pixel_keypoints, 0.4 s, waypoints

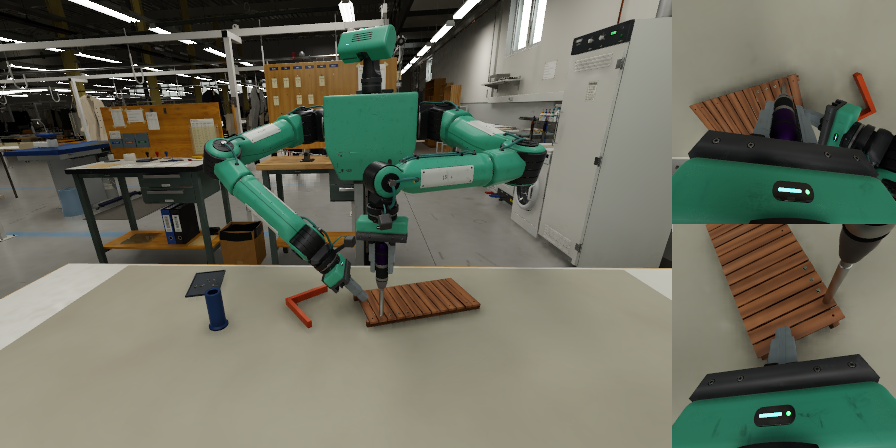R 72 193 877, 69 70 18, -9 33 -94, 0. L 108 101 766, 4 94 33, -97 -5 25, 29. Base. Camera 515, -4 -94 -33

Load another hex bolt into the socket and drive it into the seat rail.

R495563501526604506526612498 L545494503540566498549567507 B500500500
